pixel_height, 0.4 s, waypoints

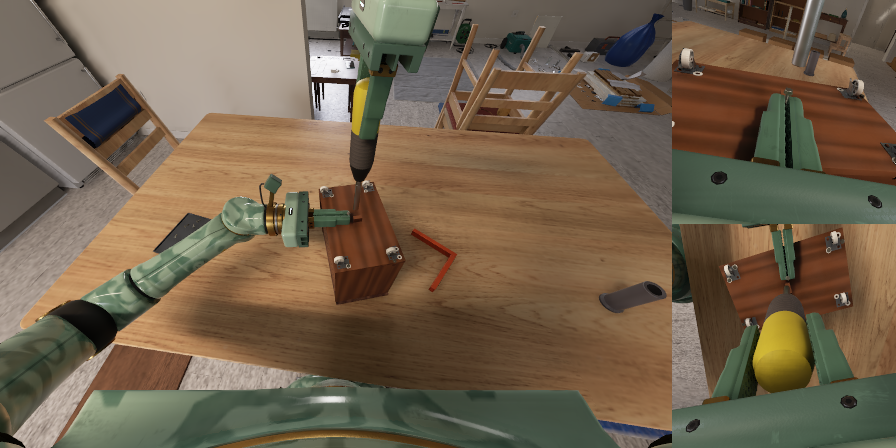R 37 155 282, -9 100 -1, -13 0 99, 37. L 16 369 285, 100 3 5, 5 0 -100, 2. Base. Head 0 54. Camera 562, 0 81 59, 100 0 0

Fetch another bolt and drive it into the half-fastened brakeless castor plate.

R364117409500500499463 L343217193500500500502 E500499
